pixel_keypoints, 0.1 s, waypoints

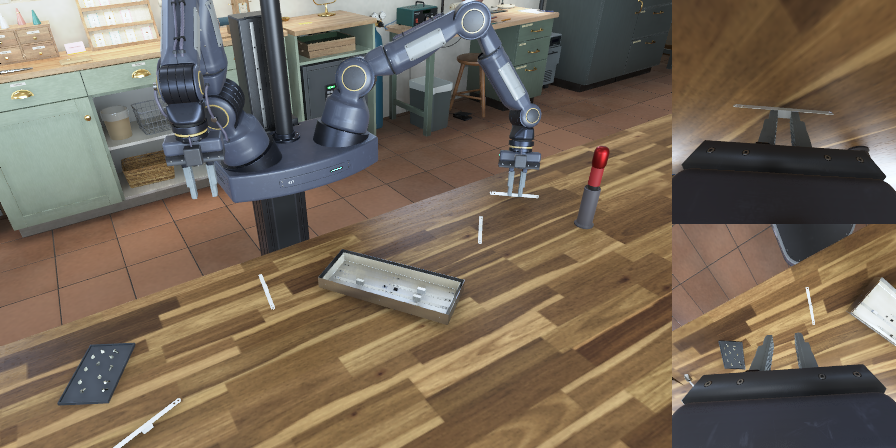R -275 -69 1020, 5 85 53, 99 -12 10, 30. L 532 -94 1452, -4 97 23, 96 10 -25, 17. Base. Camera 742, -6 -85 -53

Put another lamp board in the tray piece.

R356369500356451500380447500 L680394543682450505672449504 B500499500
